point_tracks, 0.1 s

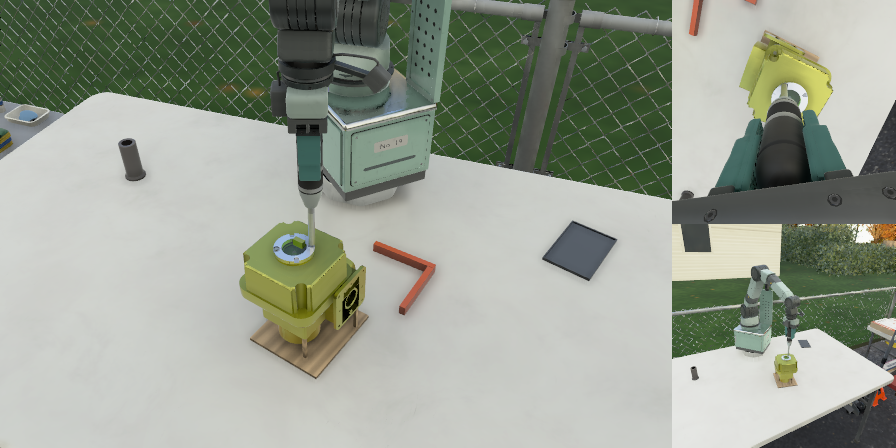R -35 -85 803, 0 77 64, 1 64 -77, 36. Camera 810, 0 -76 -65
0: (306.6, 79.9, 0.726)
1: (309.7, 149.9, 0.825)
2: (308.7, 172.9, 0.782)

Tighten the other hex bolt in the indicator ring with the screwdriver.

0: (304.2, 80.7, 0.725)
1: (307.5, 157.3, 0.810)
2: (307.1, 166.0, 0.794)
